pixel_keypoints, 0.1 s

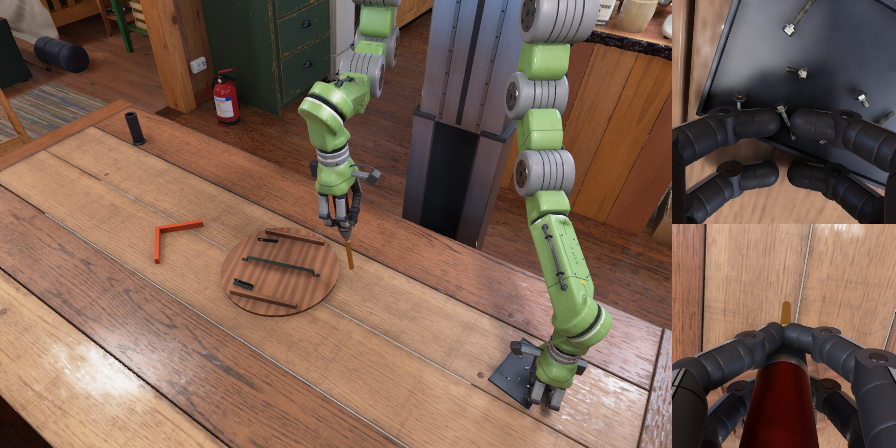R 17 -10 995, 14 75 65, -42 64 -65, 0, tips 19 -6 146, 18 6 145, -18 10 146, -18 -11 146. L 431 354 1016, 0 74 67, 36 -63 69, 5, tips 18 11 131, 18 -10 130, -18 -10 131, -18 10 131. Base. Camera 1710, 0 -74 -68

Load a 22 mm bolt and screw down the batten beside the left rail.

R499419499t499509495i500487494m500484493r500515493 L720701499702742497702753501t500495500i500505500m500505500r500495500
